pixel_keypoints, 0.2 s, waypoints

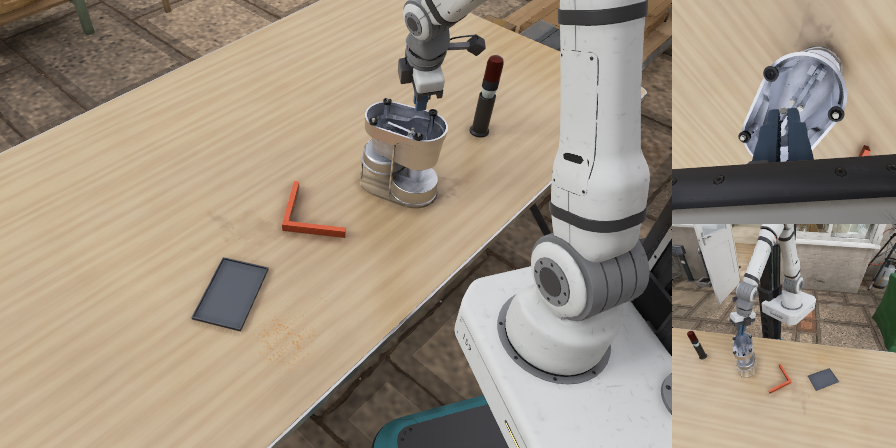R 163 -237 1146, 5 45 89, 14 88 -45, 6. Base. Camera 1679, 1 -67 -74

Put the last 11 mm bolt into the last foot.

R585245521587304516594319512 B500500500
